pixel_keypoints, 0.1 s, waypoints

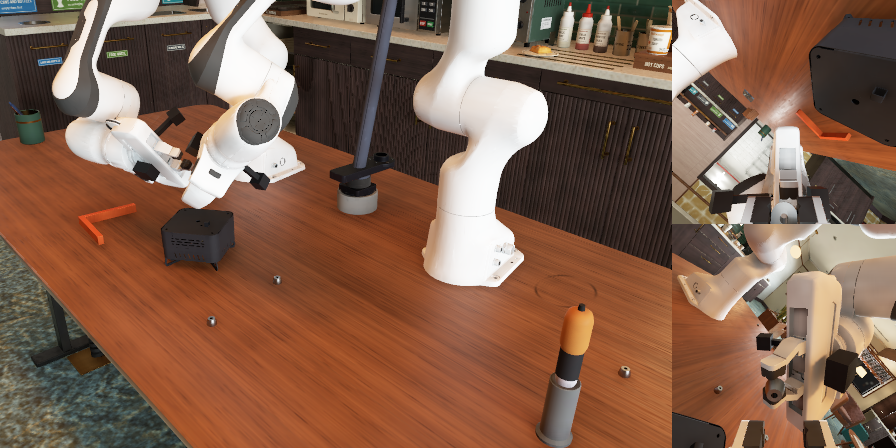R -302 -126 1173, 89 21 -42, -29 -45 -84, 26. L -248 -115 1158, -46 15 87, -36 87 -34, 17. Camera 1368, 1 -90 -43

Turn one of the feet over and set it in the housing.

R299388500352412502338391498 L387385492365420494372399492
